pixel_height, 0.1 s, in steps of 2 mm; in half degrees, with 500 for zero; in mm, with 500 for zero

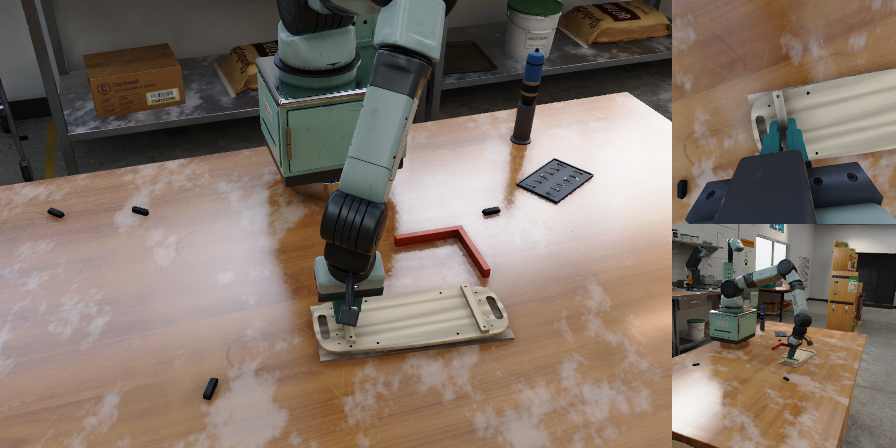R 17 740 776, -4 97 26, 99 0 16, 12. Camera 1541, 0 59 81, 100 0 0

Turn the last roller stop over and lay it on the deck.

R345312398500500500489
